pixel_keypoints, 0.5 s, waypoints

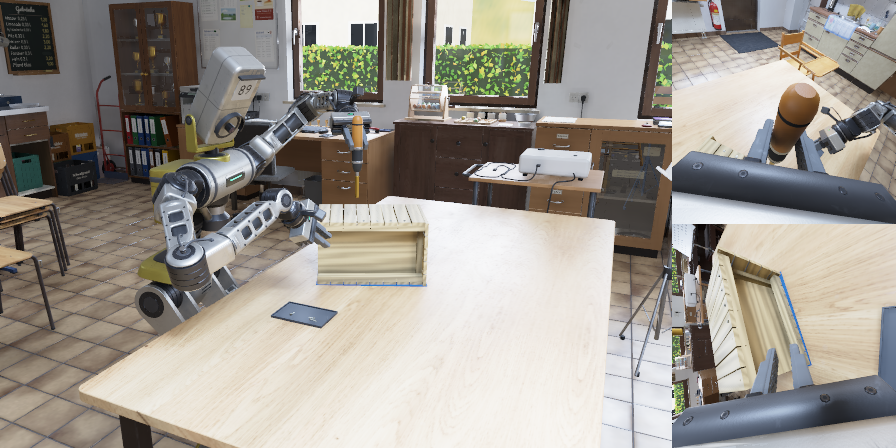R -28 42 1541, 56 48 67, -12 85 -51, 18. L 61 -218 1567, 20 73 -65, -97 7 -22, 30. Base. Camera 662, 0 -96 -29

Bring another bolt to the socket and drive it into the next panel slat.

R457510499478558483469566490 L505317492511356494519356490 B500500500
